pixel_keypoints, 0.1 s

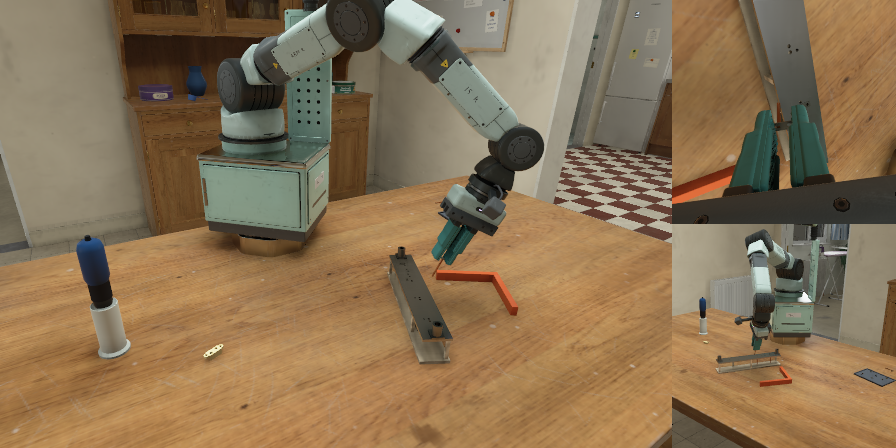R 199 55 769, -43 83 36, -90 -39 -19, 14. Camera 472, 2 -92 -40

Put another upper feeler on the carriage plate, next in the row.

R645479474606561469597553470
